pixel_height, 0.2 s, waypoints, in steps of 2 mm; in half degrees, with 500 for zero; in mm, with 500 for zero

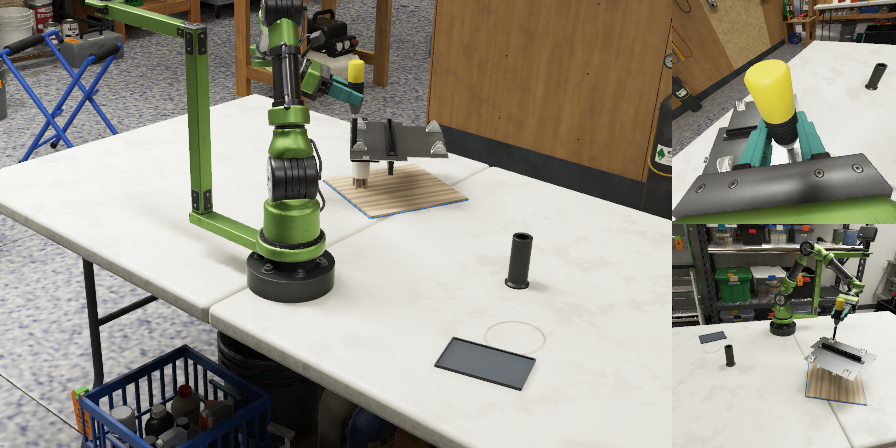R 61 605 1936, 92 40 -1, -1 -1 -100, 35. Camera 1618, 1 43 90, 100 -3 0

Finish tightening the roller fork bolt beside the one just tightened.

R355097505500500501490
